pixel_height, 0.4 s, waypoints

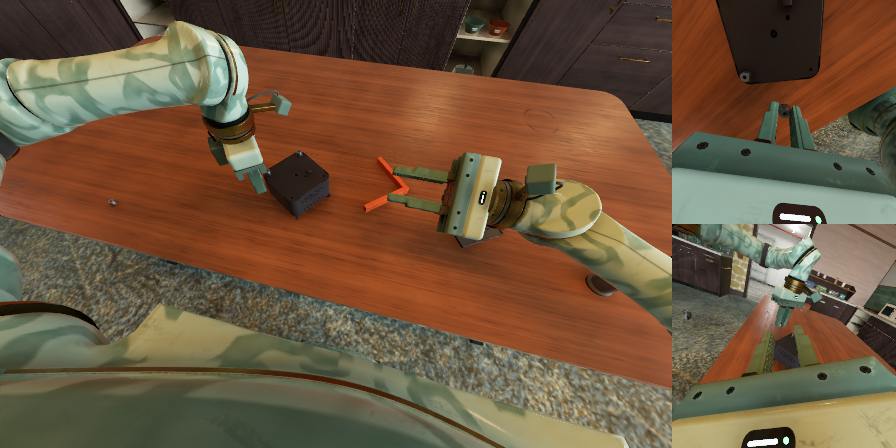R 92 259 214, -97 1 25, 21 -53 82, 28. L -157 351 297, -1 100 0, 41 0 -91, 17. Base. Head 14 60. Camera 482, 0 87 50, 100 0 0

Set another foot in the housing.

R398184222500500500500 L289183125500505499496 B500500500
